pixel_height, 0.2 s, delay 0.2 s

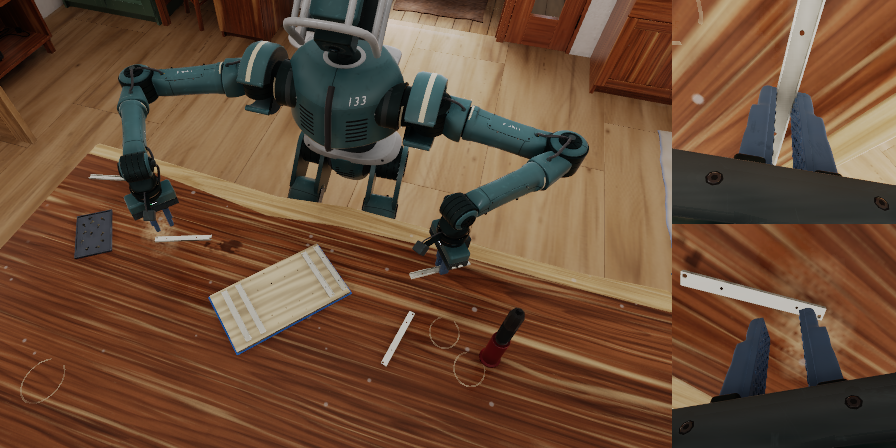R -454 980 751, 0 100 0, -86 0 -51, 24. L 249 980 618, 1 100 -1, -26 1 96, 13. Base. Camera 1072, -1 80 61, 100 1 0

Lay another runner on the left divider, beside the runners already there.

R162223092500500500500 L441265092500500500494 B504450500
